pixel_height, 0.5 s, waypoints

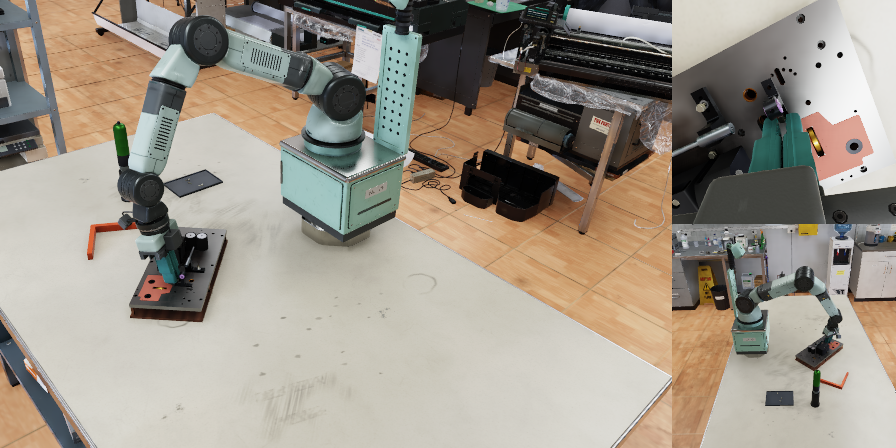R -325 871 1105, 21 98 -6, -29 0 -96, 6. Camera 933, 3 54 84, 100 -5 0

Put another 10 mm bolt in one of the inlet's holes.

R171276057500500500494
